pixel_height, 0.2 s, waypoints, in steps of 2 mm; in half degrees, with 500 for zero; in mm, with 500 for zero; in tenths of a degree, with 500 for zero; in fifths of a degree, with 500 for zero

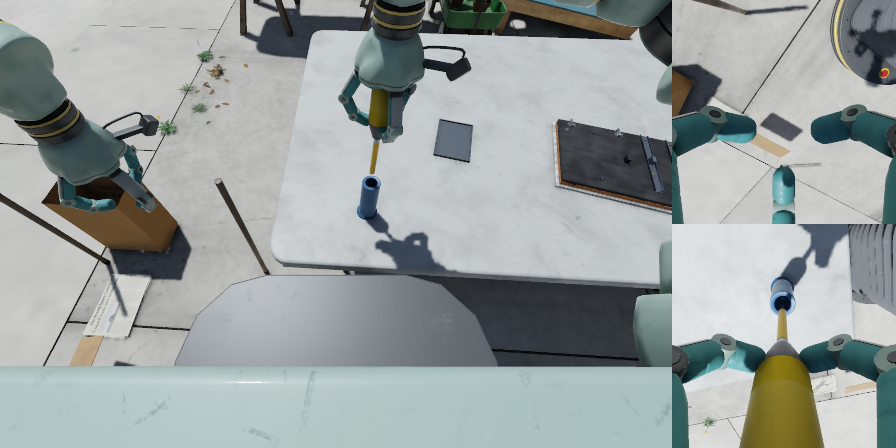R 71 331 388, -1 100 -1, -74 -2 -67, 28, tips 0 -23 131, 19 10 132, -19 10 132. L -344 401 292, 0 100 0, 88 0 -47, 44, tips 0 30 132, 26 -15 133, -26 -15 133. Base. Head 0 59. Camera 1341, 0 86 52, 100 0 0

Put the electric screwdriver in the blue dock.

R377135496500500499485t499521485i479489484m526482475 L131198470500500500499t500500500i500500500m501500500 B500500500 E500500
